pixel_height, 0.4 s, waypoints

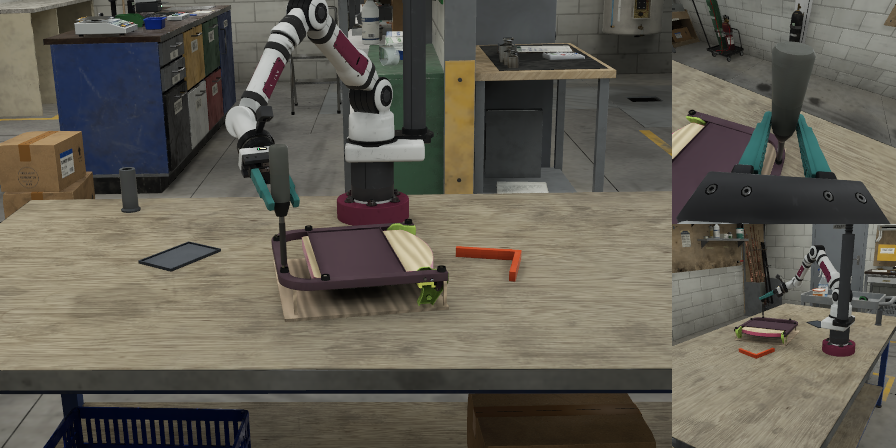R -106 433 1546, 32 41 -85, -94 0 -35, 34. Camera 635, -1 29 96, 100 3 0

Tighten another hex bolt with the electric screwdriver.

R281201201500499500466
